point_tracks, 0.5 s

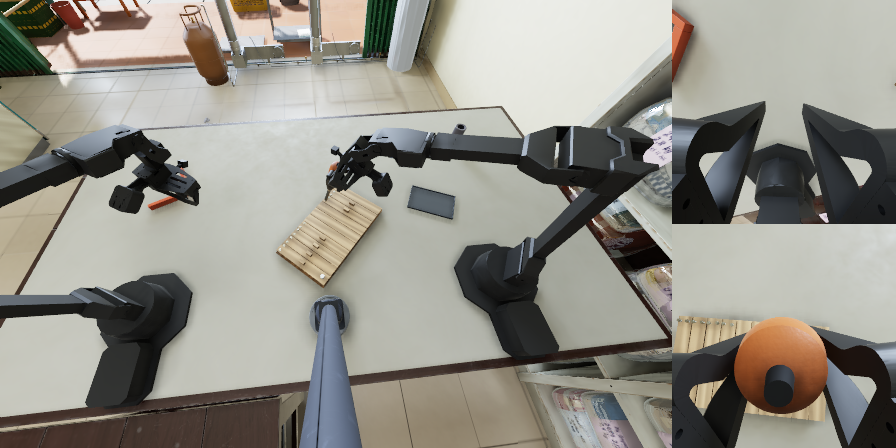R -7 -127 655, -48 20 86, 48 -76 44, 38. L -385 -60 615, 0 49 87, 92 35 -19, 34. Head -6 60. Camera 652, 0 -50 -87
0: (356.2, 159.0, 0.552)
1: (327.3, 184.6, 0.642)
2: (337.2, 170.7, 0.668)
10: (158.2, 168.3, 0.510)
11: (196.3, 203.5, 0.610)
12: (180.0, 196.8, 0.620)
head: (-0.099, 1.047)

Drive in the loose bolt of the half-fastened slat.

0: (356.3, 161.0, 0.557)
1: (327.9, 185.3, 0.649)
2: (337.0, 172.5, 0.672)
10: (158.3, 168.4, 0.510)
11: (196.3, 203.5, 0.610)
12: (180.1, 196.8, 0.620)
